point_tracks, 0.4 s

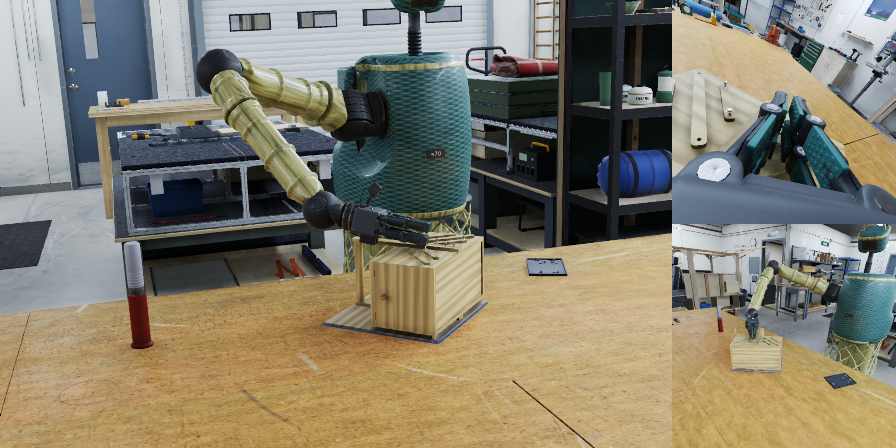R 185 19 1769, 94 22 -27, -30 12 -95, 6. Base. Camera 626, -5 -97 -22
0: (367.6, 219.7, 1.801)
1: (421.5, 230.8, 1.781)
2: (419.1, 232.4, 1.756)
base: (0.000, 0.000, 0.000)

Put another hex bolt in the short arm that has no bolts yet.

0: (367.3, 222.2, 1.802)
1: (420.8, 233.5, 1.780)
2: (419.0, 234.7, 1.760)
